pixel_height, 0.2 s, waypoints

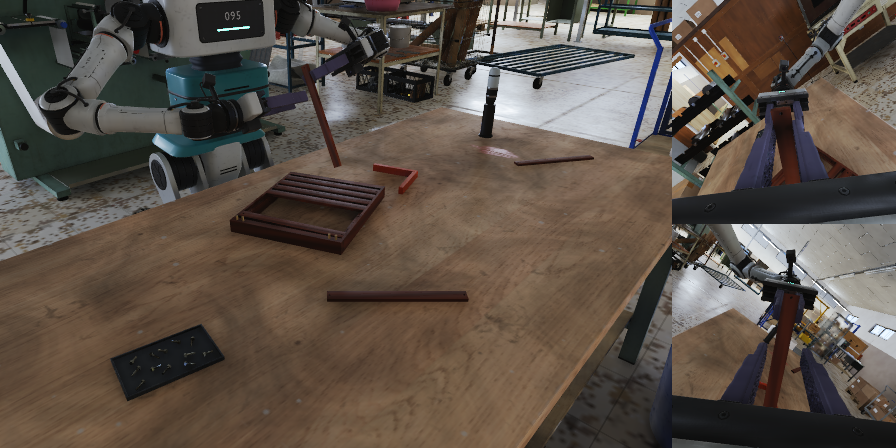R -95 307 1190, 74 0 68, 59 -50 -64, 45. L -58 264 1257, -65 19 -73, -60 46 65, 23. Base. Camera 559, 0 47 88, 100 0 0

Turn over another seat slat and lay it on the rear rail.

R295100252 L306078291497501498477 B500500500
